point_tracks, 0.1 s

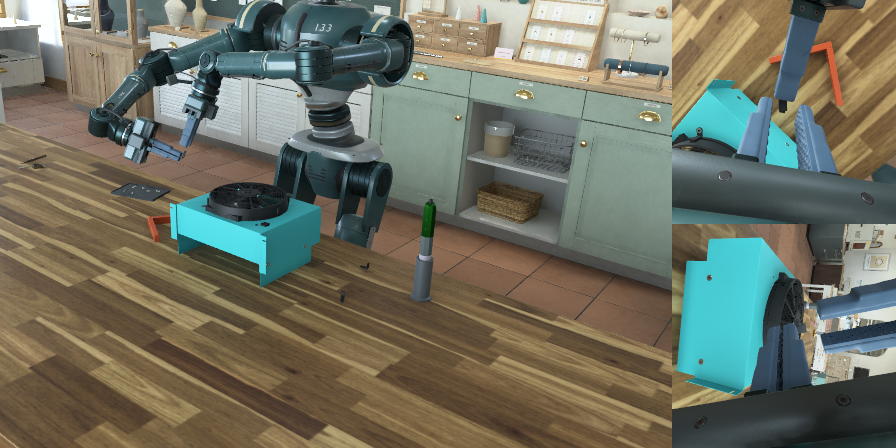R -408 -176 1822, 92 40 1, 39 -90 -20, 2. L -380 -210 1812, -38 90 21, 7 -20 98, 22. Base. Camera 770, 5 -92 -38
0: (132.0, 135.4, 1.821)
1: (173.7, 158.2, 1.824)
2: (176.7, 150.4, 1.820)
10: (201.6, 96.0, 1.787)
11: (187.5, 139.5, 1.833)
12: (183.0, 141.0, 1.792)
base: (0.000, 0.000, 0.000)

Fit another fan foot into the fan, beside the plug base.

0: (132.0, 135.4, 1.821)
1: (173.8, 157.8, 1.824)
2: (176.6, 150.7, 1.820)
10: (201.4, 97.8, 1.789)
11: (186.6, 141.1, 1.833)
12: (182.4, 142.4, 1.795)
